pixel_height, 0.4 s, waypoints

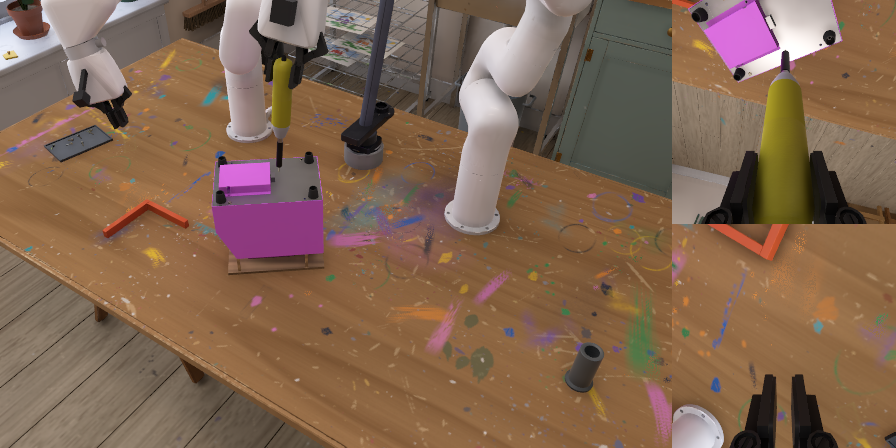R -499 750 1217, 27 95 -15, -96 29 8, 10. L -83 478 923, -19 96 -20, 94 12 -33, 33. Camera 928, 0 66 75, 100 -1 0

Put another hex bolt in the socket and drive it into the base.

R104114138524568500500 L301081433495497490467
